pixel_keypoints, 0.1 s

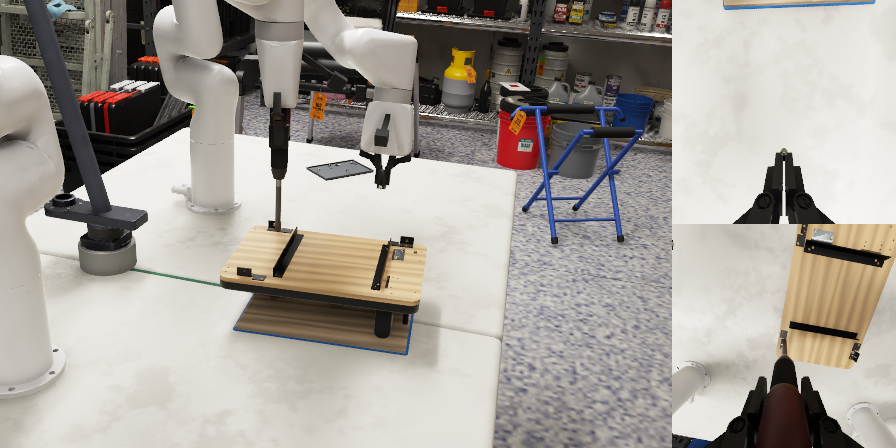R -93 -155 1156, -3 91 42, 0 42 -91, 34. L 96 -97 1435, -11 98 17, -97 -14 17, 2. Camera 610, 5 -91 -40

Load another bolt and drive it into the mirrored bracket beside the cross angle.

R443249500443355487443361514 L553340500542427500550429500
